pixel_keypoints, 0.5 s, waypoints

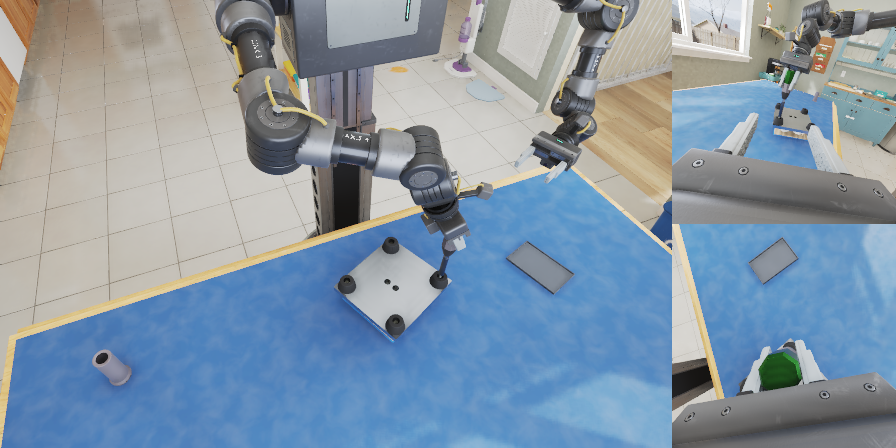R 259 29 891, 43 50 75, 27 72 -64, 32. L 489 -134 1013, -73 56 -39, -68 -54 49, 70. Base. Camera 929, -2 -66 -75

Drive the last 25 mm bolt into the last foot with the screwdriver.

R603480509614518497618527520 L720383500679405500712431500 B500500500
